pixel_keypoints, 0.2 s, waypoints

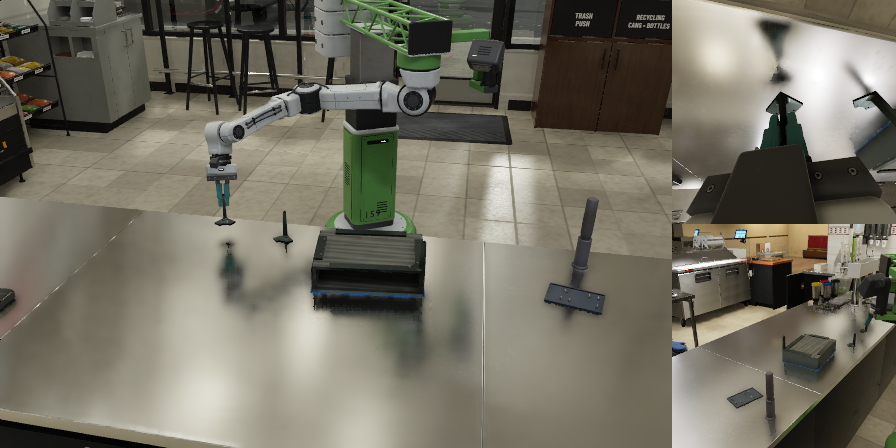R -365 -70 2044, 4 99 14, 99 -6 12, 11. Base. Camera 965, -1 -89 -45

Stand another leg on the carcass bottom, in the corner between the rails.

R396409488397465488403464488 B500500500
